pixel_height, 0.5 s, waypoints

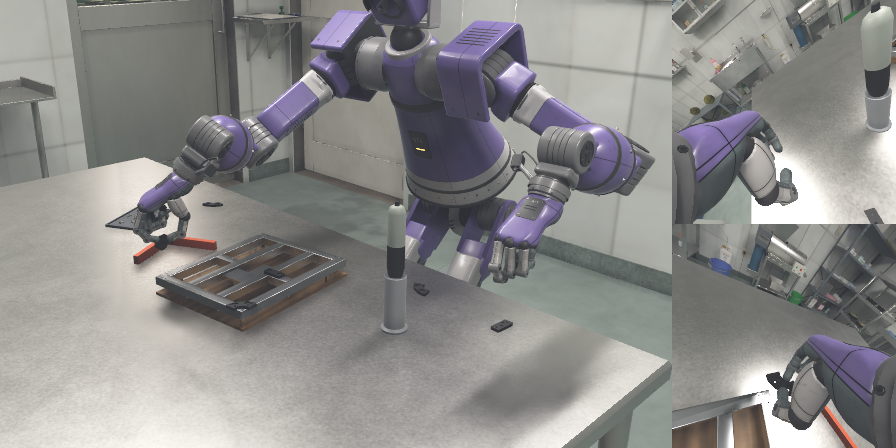R -336 531 1299, 1 100 -3, -98 1 -19, 5, tips 18 32 107, 19 60 108, 6 45 63, -10 43 56. L 274 493 1046, 0 100 1, 69 0 72, 16, tips 17 -25 106, 17 -69 107, 7 -43 74, -10 -40 66. Base. Camera 636, 0 35 94, 100 1 0

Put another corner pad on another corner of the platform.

R164266058500500500495t500505498i501493496m500500500r500499501 L511280143500500500501t500501501i500500500m500500500r500500500
